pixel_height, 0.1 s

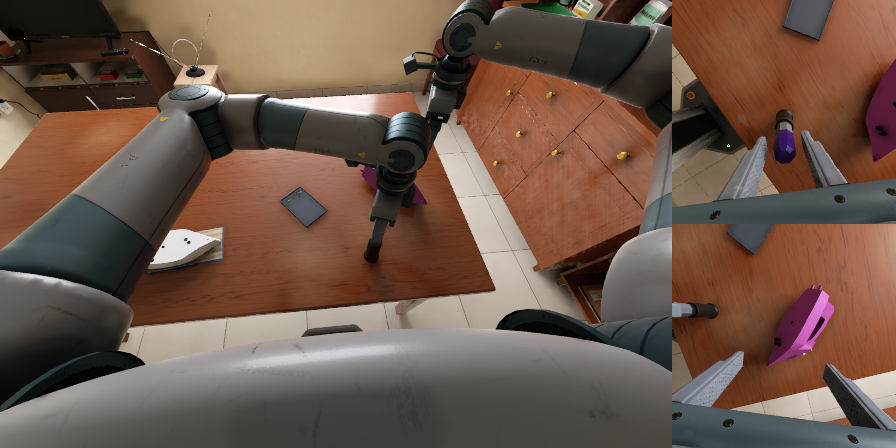R 230 450 505, 0 100 0, 30 0 95, 123. L 107 516 291, 1 100 0, 31 0 95, 52. Base. Camera 698, 0 86 50, 100 0 0

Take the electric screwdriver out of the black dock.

R421144248500500500500 L377233148500500500500 B500500500
